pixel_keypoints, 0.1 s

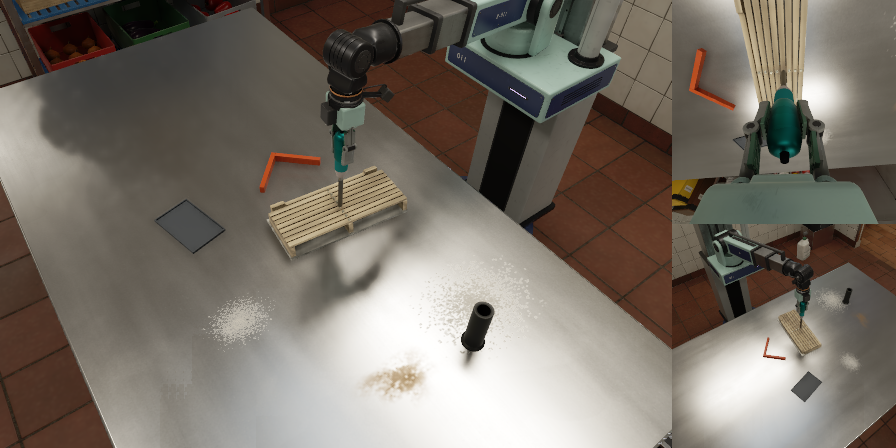R 13 -153 1165, -4 68 73, 48 66 -58, 34. Base. Camera 987, 0 -66 -75

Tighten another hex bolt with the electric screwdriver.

R508322503500384501510402506
